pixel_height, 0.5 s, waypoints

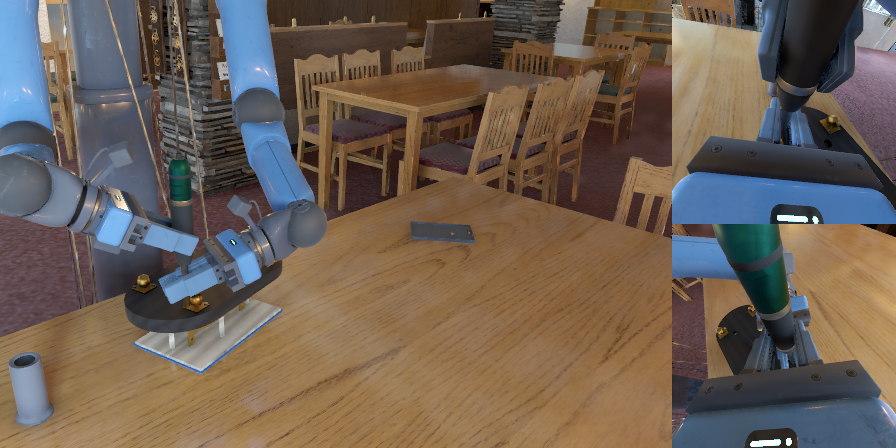R -206 357 794, 77 48 42, 46 3 -89, 30. L -225 434 785, -84 29 -46, -49 -3 87, 14. Base. Camera 573, 1 38 92, 100 -3 0

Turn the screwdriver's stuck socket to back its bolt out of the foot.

R181238215501500498470 L171287140501493499486 B500500500
